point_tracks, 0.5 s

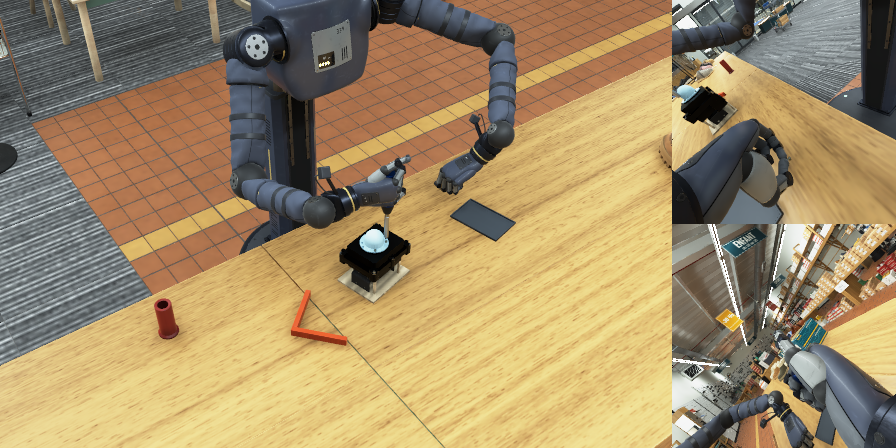R 144 -142 1782, 48 -67 57, 86 23 -45, 0, tips 68 94 79, 22 37 75, 5 29 65, -11 28 64, -28 40 74. L 314 -93 2172, -7 66 74, 94 -22 28, 0, tips 18 -40 105, 19 -54 107, 6 -44 66, -10 -42 59, -21 -40 53. Base. Camera 1415, -1 -74 -67
0: (374.2, 194.9, 1.714)
1: (394.1, 159.9, 1.786)
2: (402.0, 161.7, 1.777)
3: (0.068, 0.094, 0.079)
4: (0.022, 0.037, 0.075)
5: (0.005, 0.029, 0.065)
6: (-0.011, 0.028, 0.064)
7: (-0.028, 0.040, 0.074)
10: (456.0, 158.1, 2.082)
11: (451.2, 188.7, 2.175)
12: (444.8, 190.2, 2.169)
13: (0.018, -0.040, 0.105)
14: (0.019, -0.054, 0.107)
15: (0.006, -0.044, 0.066)
16: (-0.010, -0.042, 0.059)
17: (-0.021, -0.040, 0.053)
base: (0.000, 0.000, 0.000)

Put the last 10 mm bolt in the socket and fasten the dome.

0: (374.2, 194.0, 1.713)
1: (394.1, 159.4, 1.786)
2: (402.0, 161.1, 1.777)
3: (0.064, 0.096, 0.080)
4: (0.022, 0.037, 0.071)
5: (0.005, 0.031, 0.060)
6: (-0.011, 0.030, 0.060)
7: (-0.028, 0.040, 0.071)
10: (469.8, 153.4, 2.125)
11: (466.9, 186.9, 2.208)
12: (460.9, 188.6, 2.202)
13: (0.018, -0.042, 0.105)
14: (0.019, -0.052, 0.106)
16: (-0.010, -0.041, 0.060)
17: (-0.021, -0.040, 0.054)
